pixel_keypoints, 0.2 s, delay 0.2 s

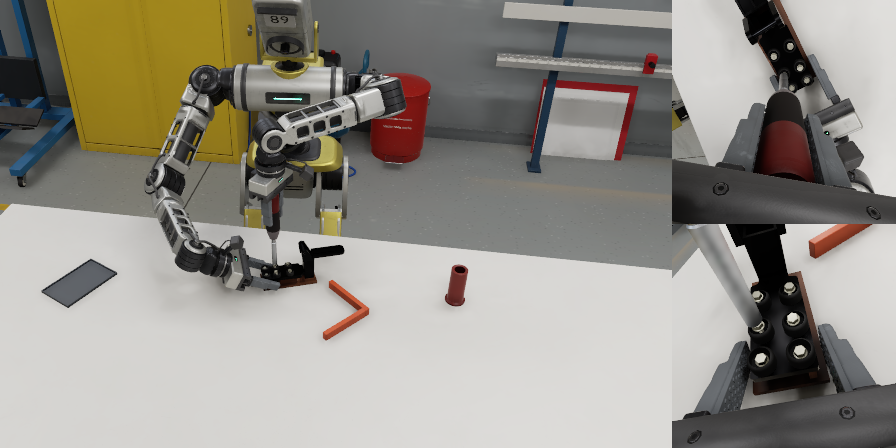R -157 129 1583, 85 27 46, 24 58 -78, 58. L -146 -19 1495, -2 81 59, -47 51 -72, 33. Base. Camera 1055, 2 -81 -59

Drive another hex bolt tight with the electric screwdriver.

R390560501433565498437590504 L434423501433494507440485495 B500500500
